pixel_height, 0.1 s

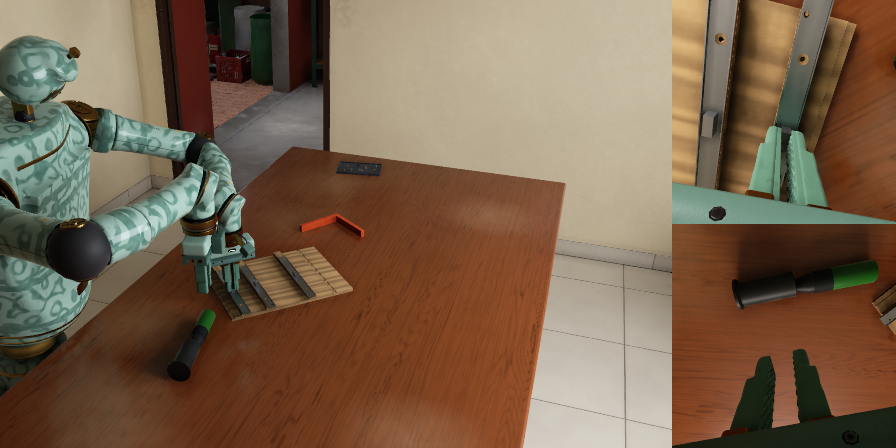R -255 743 1208, 0 100 0, 5 0 100, 17. L -243 902 1462, 0 100 0, -90 0 -43, 7. Base. Camera 937, 0 45 89, 100 -1 0

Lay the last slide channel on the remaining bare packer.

R203282194 L230285032500500500493 B500500500
